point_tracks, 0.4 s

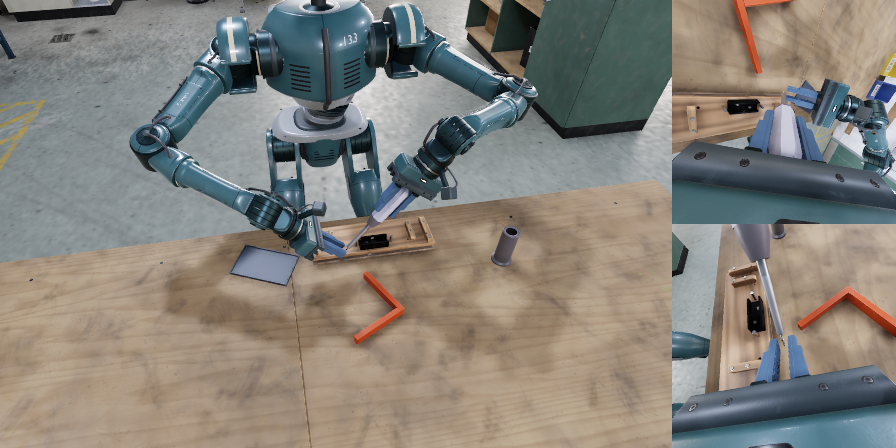R 7 57 992, 74 40 55, 16 69 -71, 13. L 109 -34 925, -58 65 49, -80 -33 -50, 29. Base. Camera 819, -2 -71 -70
0: (297.5, 227.6, 0.926)
1: (337.1, 242.7, 1.004)
2: (339.4, 253.0, 0.980)
10: (423.4, 167.6, 0.866)
11: (377.1, 203.3, 0.913)
12: (393.9, 211.2, 0.938)
base: (0.000, 0.000, 0.000)

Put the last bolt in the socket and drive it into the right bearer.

0: (289.9, 224.2, 0.922)
1: (330.7, 240.2, 0.997)
2: (332.5, 248.9, 0.977)
10: (423.6, 161.9, 0.860)
11: (382.8, 201.1, 0.915)
12: (389.9, 204.3, 0.925)
